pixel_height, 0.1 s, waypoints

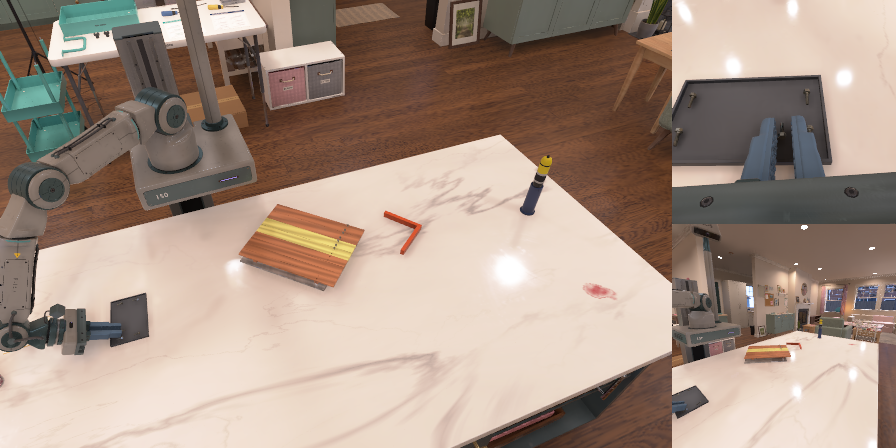R -592 1029 648, 80 50 33, 39 -1 -92, 12. Base. Camera 1047, -1 70 71, 100 1 0

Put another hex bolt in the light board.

R116330014501501501488 B500500500
